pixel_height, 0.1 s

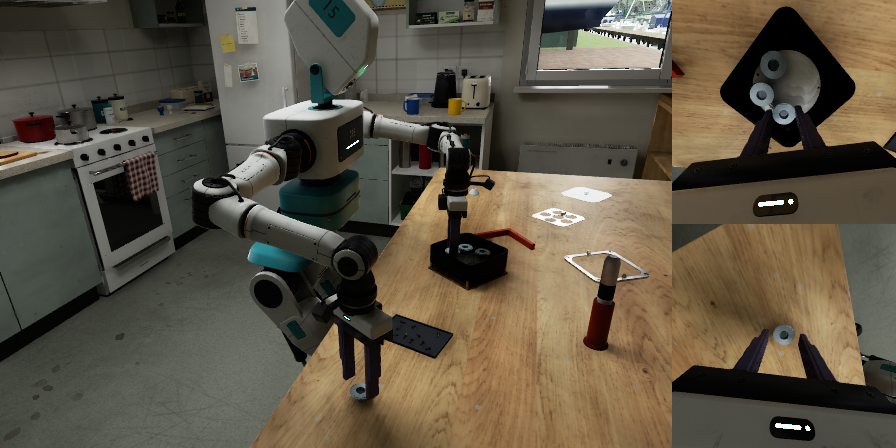R 16 606 677, 0 100 0, -62 0 79, 56. L 302 585 1173, 0 100 0, -12 0 -99, 41. Base. Camera 650, -2 39 92, 100 5 0

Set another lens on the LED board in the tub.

R359384036 L452249061500500500490 B500500500
